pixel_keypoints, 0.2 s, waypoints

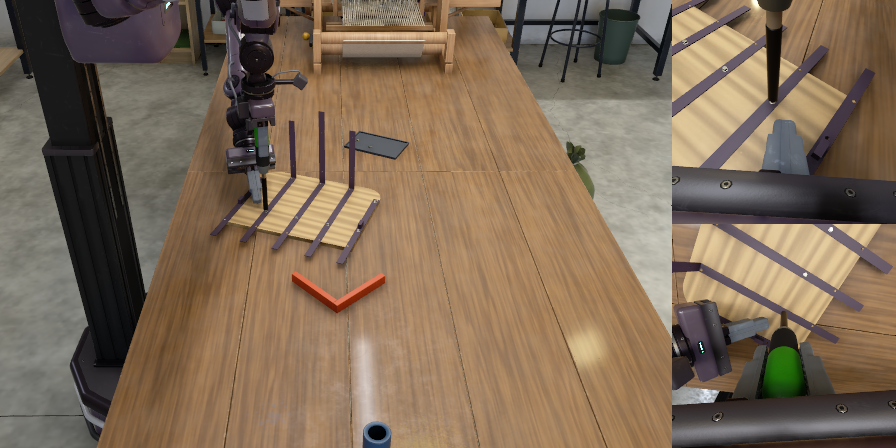R -158 -165 1501, -1 82 57, 24 55 -80, 30. L -183 -62 1620, 18 94 -29, -97 13 -19, 0. Base. Camera 1655, 0 -82 -57

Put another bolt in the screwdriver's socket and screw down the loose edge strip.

R421290491424365483425372499 L413389501416460501425459501 B500500500
